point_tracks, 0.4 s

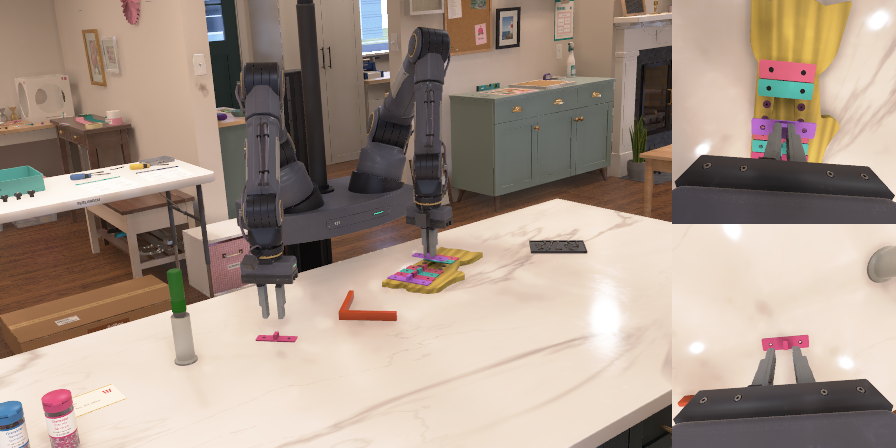R -133 188 1556, 7 96 28, -97 0 24, 24. L 244 70 1892, 6 96 28, 82 11 -57, 7. Base. Camera 1434, -7 -96 -28
0: (267.0, 258.1, 1.522)
1: (282.3, 311.3, 1.551)
2: (262.8, 310.8, 1.561)
10: (427.8, 205.5, 1.858)
11: (433.6, 250.8, 1.884)
12: (424.4, 249.4, 1.900)
base: (0.000, 0.000, 0.000)

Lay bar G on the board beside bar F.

0: (267.1, 257.9, 1.522)
1: (282.4, 311.2, 1.550)
2: (262.9, 310.7, 1.561)
10: (427.1, 208.1, 1.859)
11: (431.7, 253.2, 1.887)
12: (424.9, 252.1, 1.898)
